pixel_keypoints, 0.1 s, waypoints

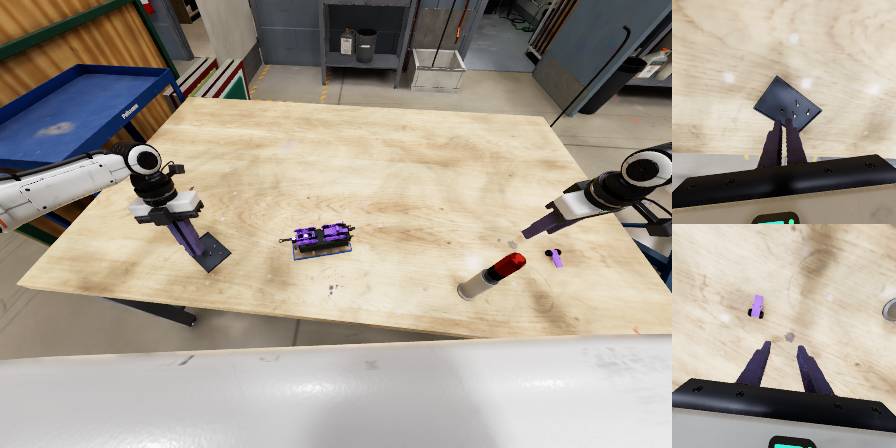R 527 18 579, 9 42 90, -98 21 0, 49. L -379 69 605, 4 76 65, 99 -11 7, 8. Base. Head -2 56. Camera 583, 0 -56 -83

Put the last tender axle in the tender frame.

R787505497742524510718529503 L337484502367535501352537500 B500500500 E501499
